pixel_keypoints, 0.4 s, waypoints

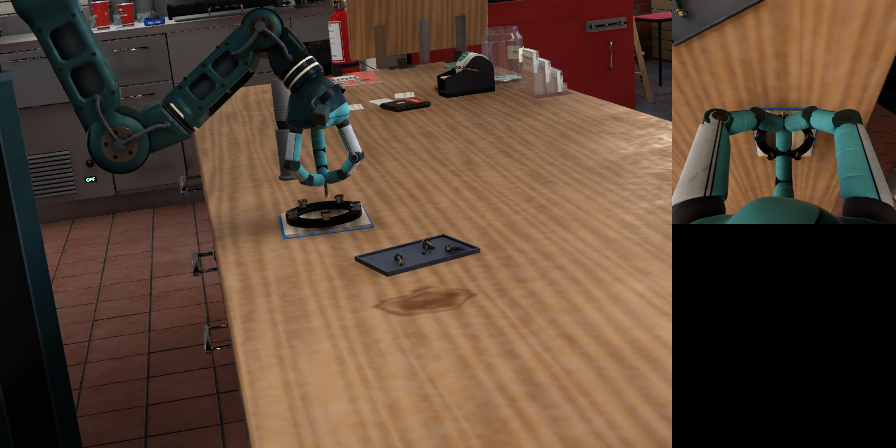R -16 -59 1535, 11 96 26, -91 -1 42, 4, tips 0 -10 135, 9 5 136, -9 5 136. Base. Camera 1194, -11 -96 -27

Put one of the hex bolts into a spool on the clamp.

R459315568475424570462425566t500500501i497498497m503498499 B500500500
